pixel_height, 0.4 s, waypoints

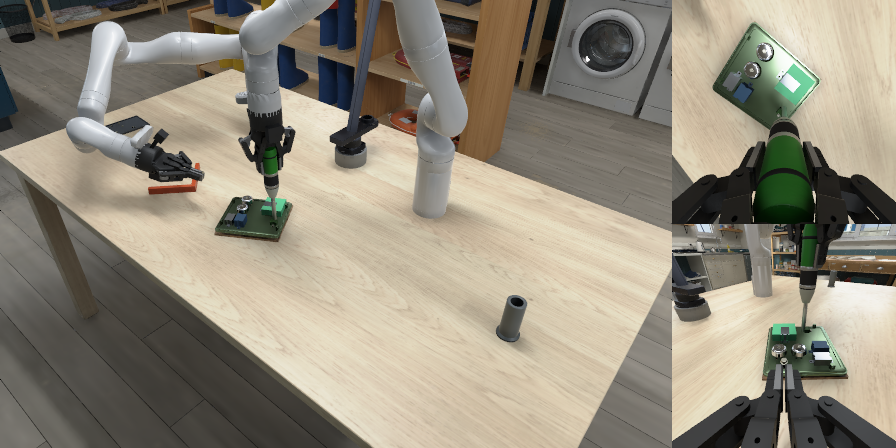R -377 729 1176, 94 27 -19, -20 0 -98, 2. L -160 638 1080, -1 100 1, 88 0 48, 40. Camera 831, 0 61 80, 100 0 0

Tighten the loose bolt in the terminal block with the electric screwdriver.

R193173103500500500498 L269162193500500500490
